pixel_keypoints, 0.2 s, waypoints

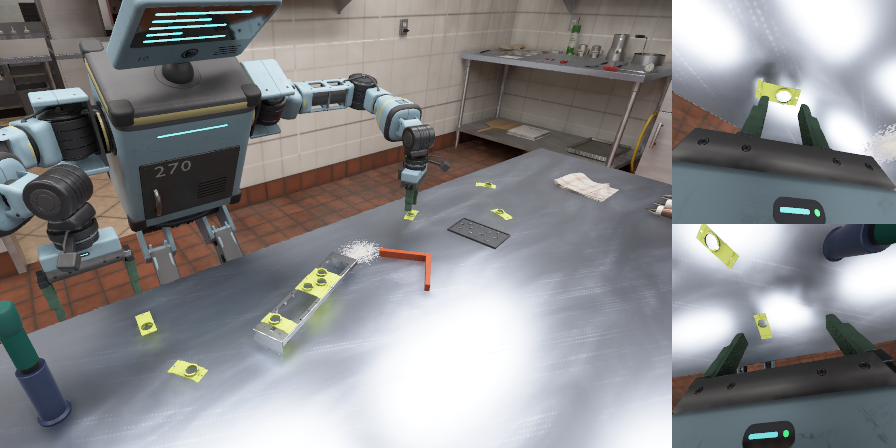R -420 133 715, 0 87 49, -80 30 -52, 110. L 230 -62 1237, -1 87 49, -44 44 -78, 42. Base. Camera 601, 0 -87 -49

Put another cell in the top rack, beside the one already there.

R243524500303589500222632500 L577416501570477501576465501 B500500500
